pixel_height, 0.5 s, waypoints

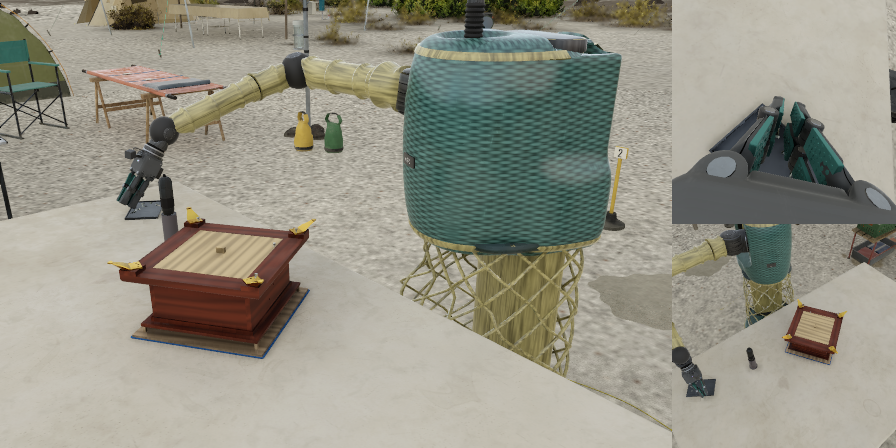R -626 612 1740, -47 81 -35, -60 0 80, 12. Base. Camera 661, 0 37 93, 100 1 0

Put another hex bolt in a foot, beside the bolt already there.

R132201037475499533500 B500500500
